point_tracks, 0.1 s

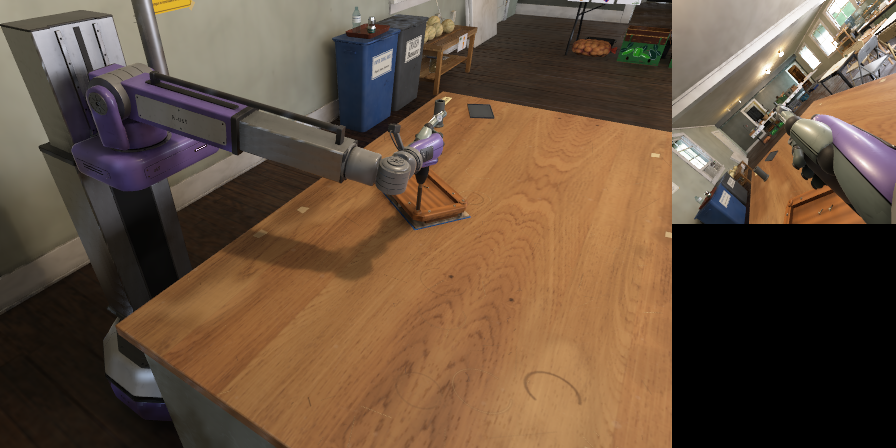R 211 -233 1112, -10 -52 85, 99 -12 4, 0, tips 66 95 79, 22 32 67, 5 32 72, -11 30 72, -28 43 76. Base. Camera 698, -2 -82 -58
0: (432.5, 148.0, 1.010)
1: (414.9, 130.6, 1.112)
2: (422.8, 129.7, 1.112)
3: (0.066, 0.095, 0.079)
4: (0.022, 0.032, 0.067)
5: (0.005, 0.032, 0.072)
6: (-0.011, 0.030, 0.072)
7: (-0.028, 0.043, 0.076)
base: (0.000, 0.000, 0.000)

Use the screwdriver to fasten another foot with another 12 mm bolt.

0: (432.7, 147.9, 1.011)
1: (415.1, 130.6, 1.113)
2: (422.9, 129.6, 1.114)
3: (0.065, 0.095, 0.079)
4: (0.022, 0.032, 0.062)
5: (0.005, 0.033, 0.066)
6: (-0.011, 0.031, 0.068)
7: (-0.028, 0.042, 0.074)
